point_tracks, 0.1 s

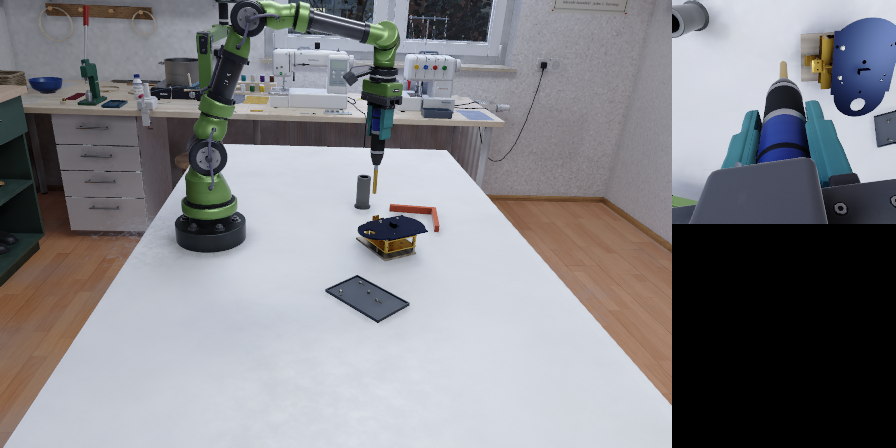R 105 -224 1280, -4 92 40, 59 34 -73, 35. Camera 571, 4 -91 -41
0: (381.6, 81.0, 1.232)
1: (370.6, 128.9, 1.300)
2: (385.3, 133.7, 1.259)

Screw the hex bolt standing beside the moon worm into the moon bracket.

0: (385.6, 84.9, 1.185)
1: (379.0, 136.0, 1.240)
2: (384.2, 137.9, 1.225)
